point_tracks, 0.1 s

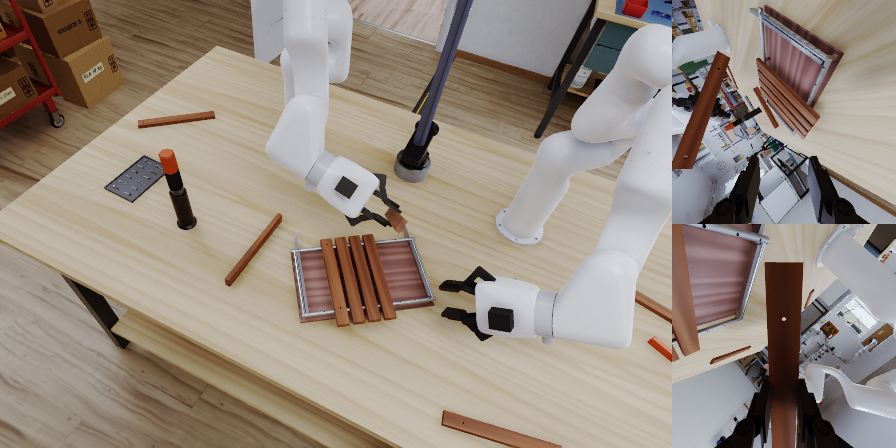R 105 -25 915, 84 54 6, 55 -83 -13, 25. L 226 146 835, -80 -4 60, 14 96 25, 48. Camera 887, 8 -62 -78
0: (337.1, 179.6, 0.908)
1: (379.0, 220.2, 0.918)
2: (391.2, 202.2, 0.912)
10: (519.3, 309.2, 0.764)
11: (454.3, 315.5, 0.843)
12: (451.9, 282.8, 0.827)

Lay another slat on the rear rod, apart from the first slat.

0: (344.8, 178.1, 0.891)
1: (386.8, 217.7, 0.909)
2: (392.3, 210.0, 0.912)
10: (531.9, 327.0, 0.729)
11: (470.1, 342.1, 0.814)
12: (464.3, 307.9, 0.817)
